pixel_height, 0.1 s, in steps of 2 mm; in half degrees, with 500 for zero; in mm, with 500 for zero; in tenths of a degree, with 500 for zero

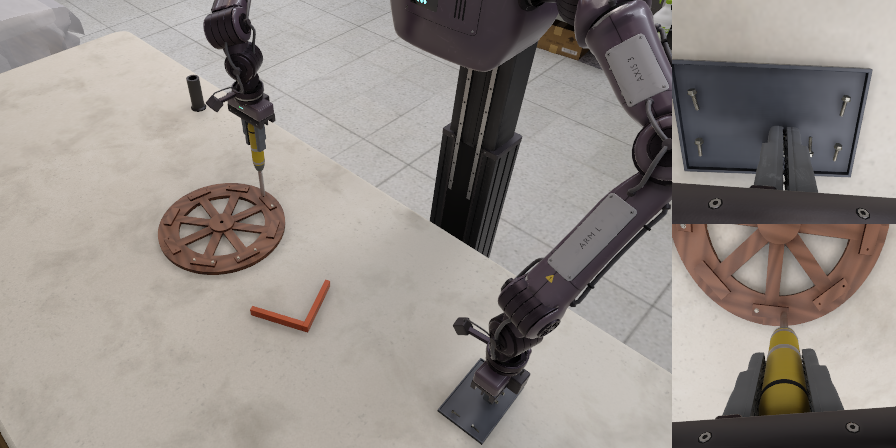R -197 789 1074, 1 100 1, -73 0 69, 29. L 280 963 519, 0 100 0, 70 0 71, 2. Base. Camera 1739, -1 70 71, 100 1 0

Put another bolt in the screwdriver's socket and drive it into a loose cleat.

R255142473500500500471 L490394388500500500499 B500500500
